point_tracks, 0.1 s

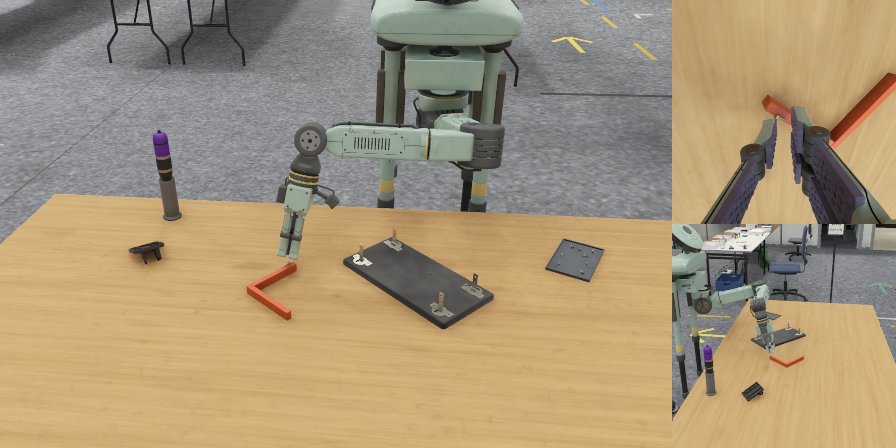R -103 55 1375, -21 95 23, -8 22 -97, 13. Base. Camera 788, -1 -87 -50
0: (299.0, 195.4, 1.347)
1: (289.5, 245.9, 1.391)
2: (287.2, 249.8, 1.359)
base: (0.000, 0.000, 0.000)

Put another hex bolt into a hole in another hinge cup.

0: (304.3, 195.9, 1.361)
1: (292.2, 247.3, 1.393)
2: (286.5, 248.6, 1.362)
